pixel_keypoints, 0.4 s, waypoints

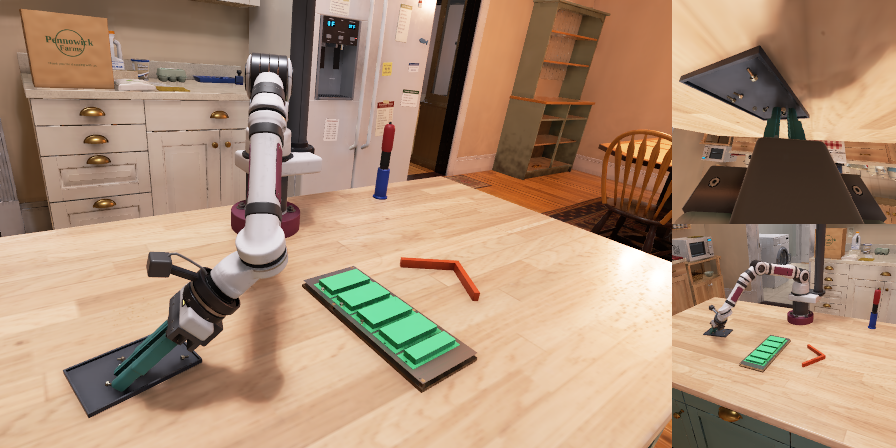R -273 195 535, -74 67 5, 31 40 -86, 10. Camera 431, 9 -92 -39

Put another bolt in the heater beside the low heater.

R379662541294713500292734507
